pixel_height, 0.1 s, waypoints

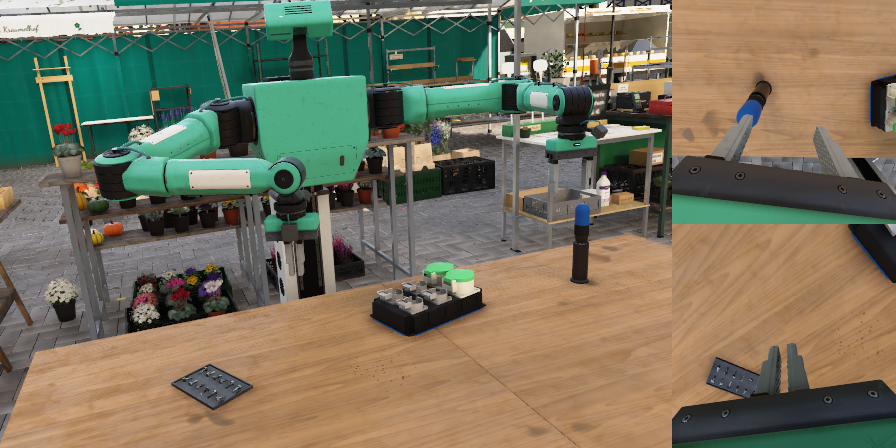R -117 414 1155, 0 100 0, 100 0 -9, 8. L 564 328 1389, 0 100 0, -99 0 -17, 72. Base. Camera 600, -2 27 96, 100 7 0

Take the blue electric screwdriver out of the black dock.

R267287165499526500501 L582183266501482499500 B500499500
